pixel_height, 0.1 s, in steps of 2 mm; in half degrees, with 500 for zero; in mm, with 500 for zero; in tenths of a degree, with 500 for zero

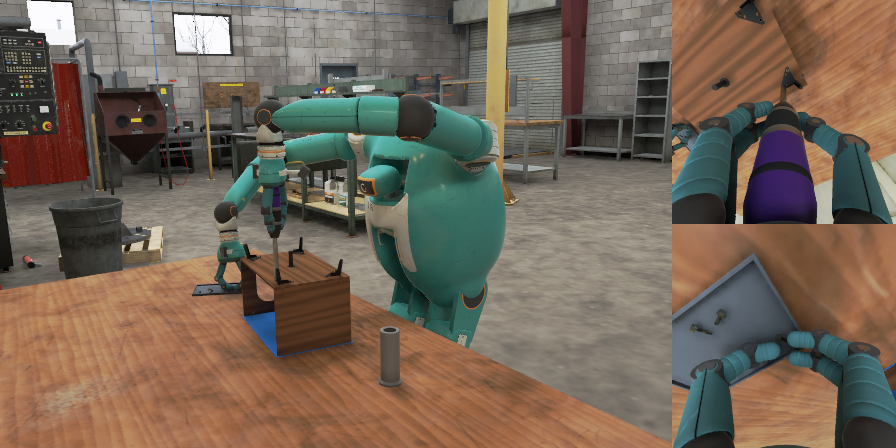R -319 554 1745, 10 96 -25, 91 -18 -36, 7, tips 0 -13 130, 12 11 130, -12 12 131. L -146 267 1315, -3 100 1, -17 0 -99, 21, tips 0 19 144, 12 -19 146, -12 -18 146. Base. Camera 1319, -1 20 98, 100 3 0

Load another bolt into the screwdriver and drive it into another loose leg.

R234290381500500500505t500495504i500502501m500500500 L272223526500516500485t500470485i500525489m500522490 B500500500
